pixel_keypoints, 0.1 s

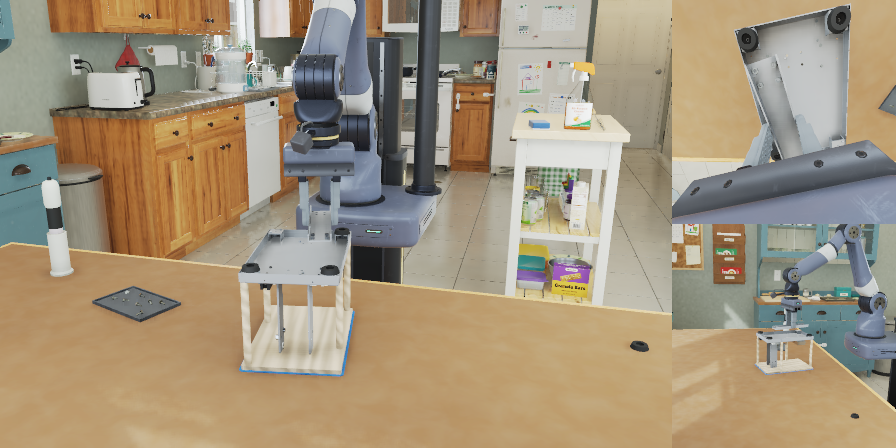R -26 -11 1016, 1 96 29, -100 1 -1, 35. Base. Camera 484, 0 -96 -28

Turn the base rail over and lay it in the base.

R468386496475495494462495496 B500500500
